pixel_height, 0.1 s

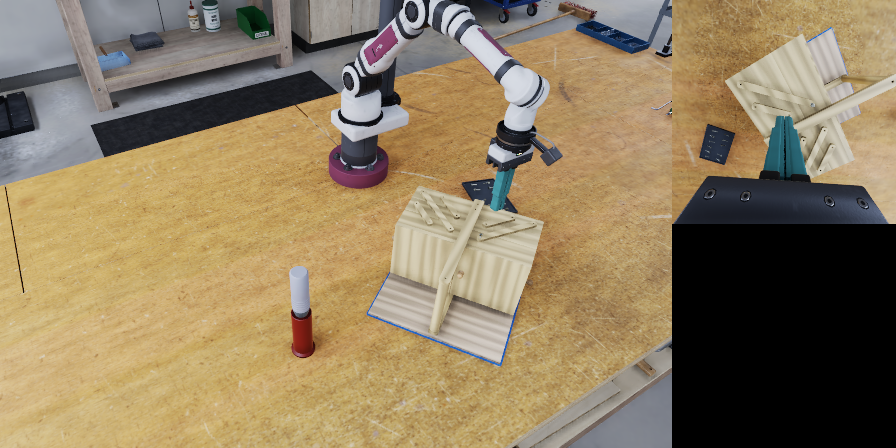R 331 661 797, 0 100 -5, -86 -3 -50, 0. Camera 880, 1 67 74, 100 -1 0

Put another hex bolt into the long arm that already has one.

R503192223498483502515
